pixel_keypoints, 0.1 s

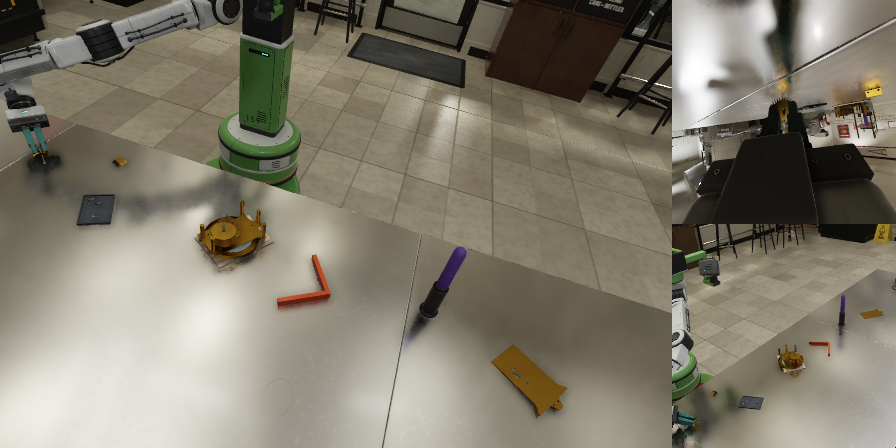R -863 -216 1219, 37 93 -1, 80 -31 52, 14. Base. Camera 846, 17 -72 -68

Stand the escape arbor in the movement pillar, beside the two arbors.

R190331500201389503209387497 B500500500
